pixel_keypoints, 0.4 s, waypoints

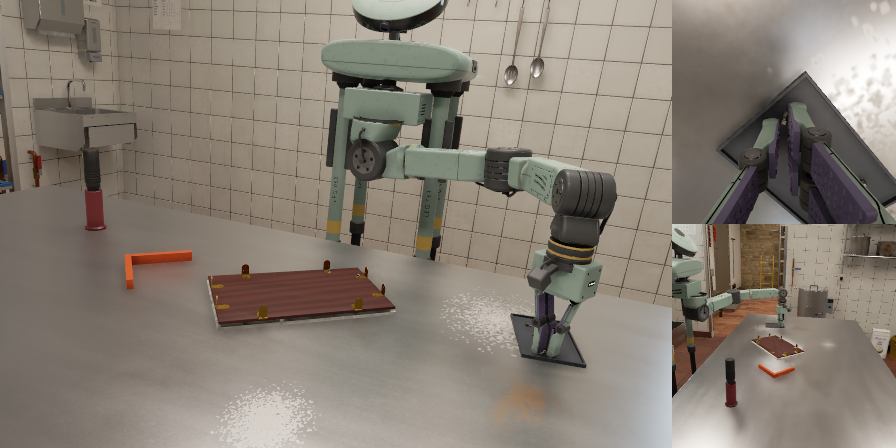R 340 191 791, -8 96 29, -59 -27 76, 6. Base. Camera 403, 8 -95 -29

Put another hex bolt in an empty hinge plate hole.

R722545491711654496700646490 B500500500
